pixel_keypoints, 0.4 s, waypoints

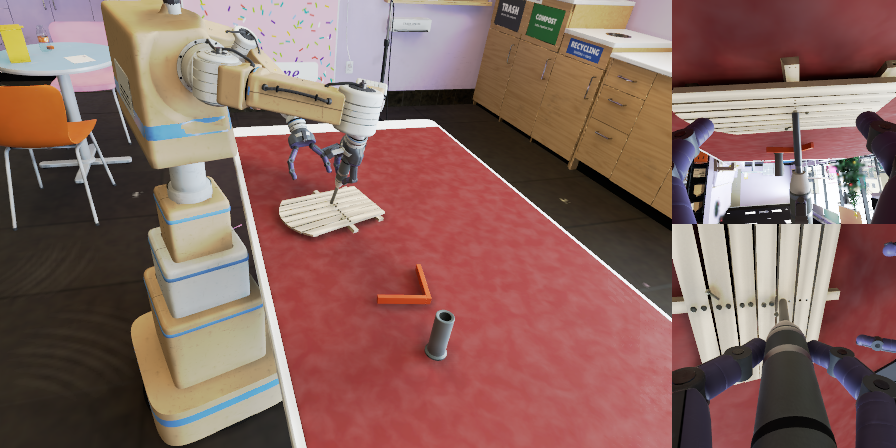R 18 -142 1325, -22 55 81, -44 -79 42, 25, tips 0 -20 145, 0 22 146. L -81 -172 1478, 29 95 -11, 88 -22 41, 109, tips 0 63 146, 0 -62 147. Base. Camera 758, 6 -83 -56

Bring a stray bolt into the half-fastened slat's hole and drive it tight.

R516386495508432498504420494t500525489i500462481 L464371500491416499459426502t500500500i500500500 B500500500
